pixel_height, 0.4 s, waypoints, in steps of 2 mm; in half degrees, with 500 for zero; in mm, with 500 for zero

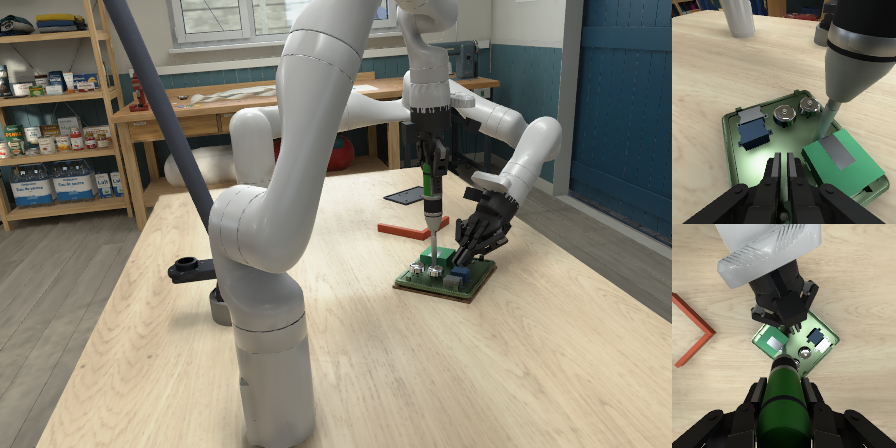R 168 305 1042, 2 100 0, 16 0 -99, 37. L 229 465 1033, -64 64 -43, -56 0 83, 6. Camera 1265, -2 34 94, 100 7 0

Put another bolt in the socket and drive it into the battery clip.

R433180480501500501491 L463257397500500499502
